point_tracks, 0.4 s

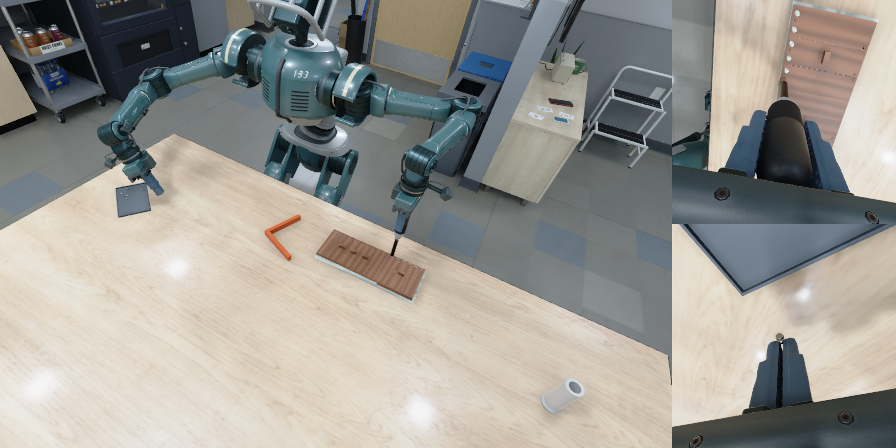R -573 -108 1153, 34 74 58, -14 -57 81, 2. L 182 -4 988, -8 70 71, -50 59 -63, 32. Base. Camera 1612, 9 -70 -71
0: (132.8, 158.4, 1.083)
1: (156.9, 191.3, 1.144)
2: (158.6, 188.0, 1.162)
10: (411.0, 188.4, 0.903)
11: (397.1, 227.3, 0.971)
12: (404.4, 216.2, 1.005)
base: (0.000, 0.000, 0.000)

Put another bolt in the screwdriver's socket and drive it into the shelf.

0: (155.7, 162.4, 1.064)
1: (182.5, 194.4, 1.120)
2: (181.3, 193.1, 1.136)
10: (411.0, 190.5, 0.906)
11: (399.3, 225.6, 0.985)
12: (402.1, 221.3, 0.998)
